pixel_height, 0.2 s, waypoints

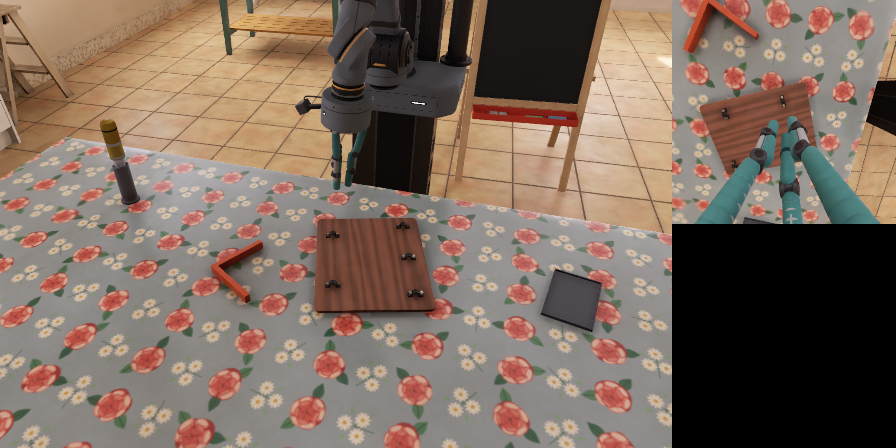R 3 600 952, -7 100 1, -50 -5 87, 18. Base. Camera 766, -1 60 80, 100 1 0

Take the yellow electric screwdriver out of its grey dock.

R339171187499500500500 B500500500
